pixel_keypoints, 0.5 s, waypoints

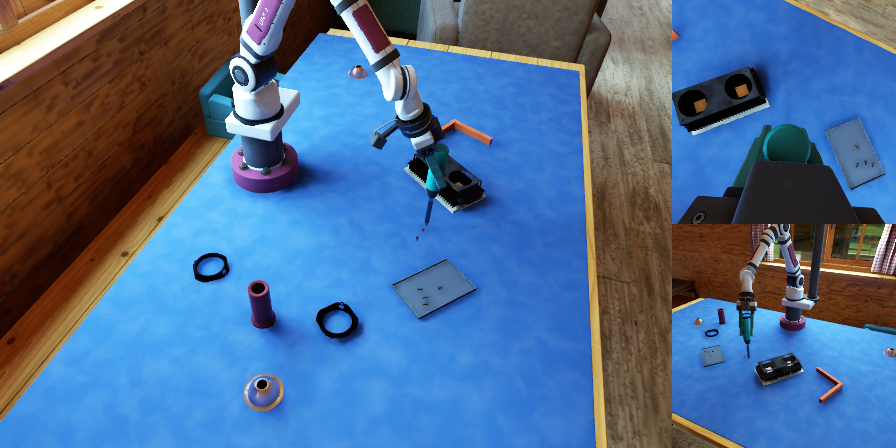R 217 -102 1045, 43 62 66, 8 70 -71, 34. Camera 814, 0 -71 -71

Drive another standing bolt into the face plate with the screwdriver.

R582366501599423490601433512
